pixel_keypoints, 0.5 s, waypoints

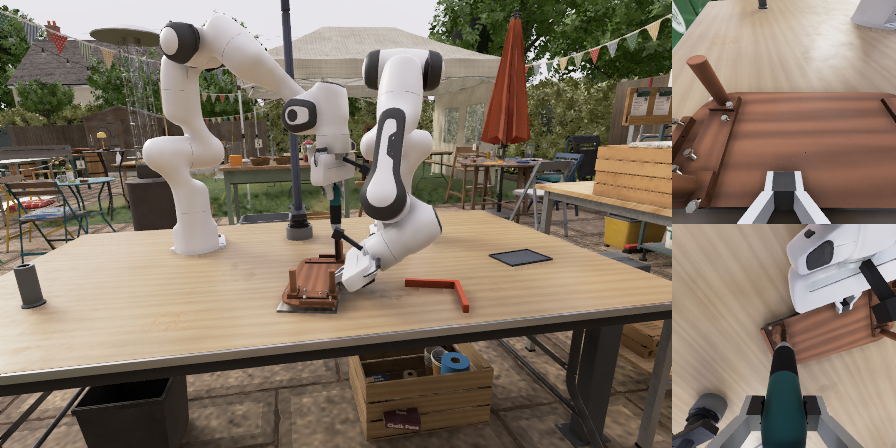R -3 -84 961, 3 97 25, -43 24 -87, 31. L 0 133 872, -83 51 21, 9 -25 96, 0. Camera 380, -3 -97 -25

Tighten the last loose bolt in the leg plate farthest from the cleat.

R495355485501422481494424489 L540546504500578508499585500
